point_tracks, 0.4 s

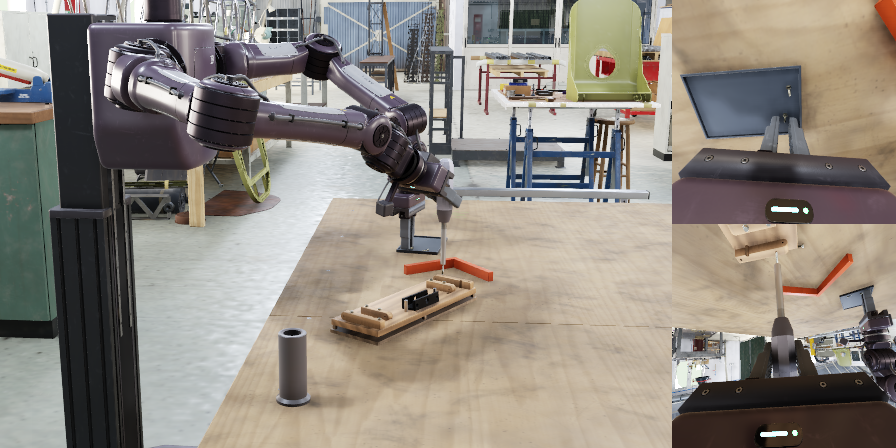R 211 -47 1625, 61 40 69, -69 -16 70, 29. L 165 44 1991, 0 97 22, -43 20 -88, 13. Base. Camera 1265, 0 -97 -22
0: (411.7, 170.5, 1.543)
1: (456.6, 200.1, 1.608)
2: (436.2, 196.6, 1.643)
10: (407.1, 191.1, 1.965)
11: (403.6, 243.5, 1.977)
12: (408.6, 240.4, 2.006)
base: (0.000, 0.000, 0.000)

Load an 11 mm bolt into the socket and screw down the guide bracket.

0: (411.7, 171.1, 1.543)
1: (450.6, 199.5, 1.618)
2: (442.3, 198.0, 1.632)
10: (406.3, 193.0, 1.966)
11: (403.2, 245.0, 1.981)
12: (407.4, 242.4, 2.005)
